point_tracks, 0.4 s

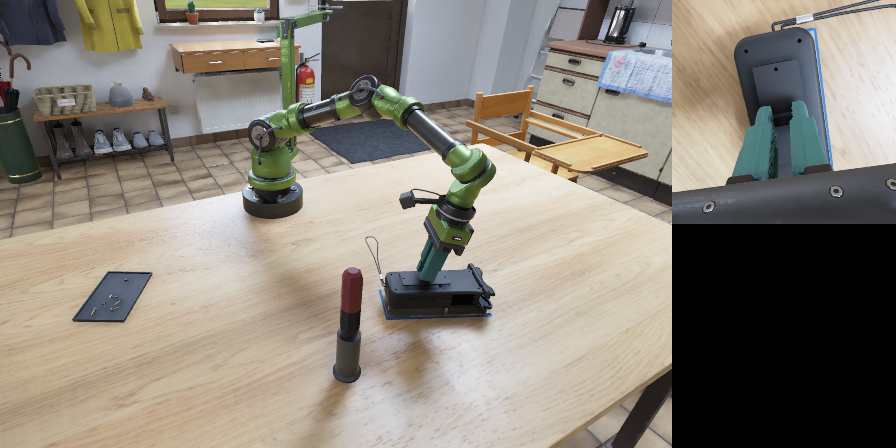R 177 91 826, -26 84 48, -8 -51 86, 17. Camera 584, 3 -86 -52
0: (449.9, 217.5, 0.768)
1: (428.4, 275.2, 0.810)
2: (423.4, 263.9, 0.841)

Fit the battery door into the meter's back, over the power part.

0: (445.7, 215.9, 0.777)
1: (426.7, 273.3, 0.818)
2: (423.9, 267.8, 0.836)
